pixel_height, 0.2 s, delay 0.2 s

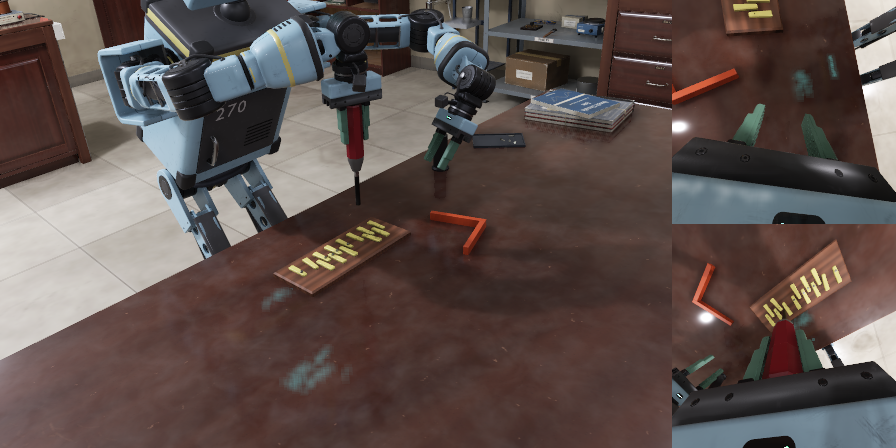R -1 466 1218, -1 100 0, -92 -1 -40, 33. L 196 635 1445, -50 84 -23, -40 1 92, 53. Base. Camera 731, -4 48 88, 100 8 0

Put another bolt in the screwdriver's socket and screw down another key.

R353134266500500500467 L457141108505514489489
